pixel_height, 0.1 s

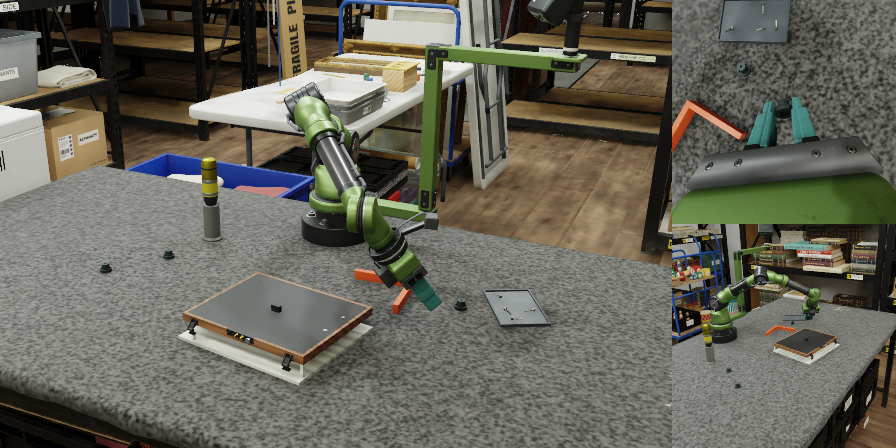R 172 656 1310, 57 80 18, 30 -1 -95, 24. Camera 731, 0 36 93, 100 -1 0

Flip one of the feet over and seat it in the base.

R418289090495488514476
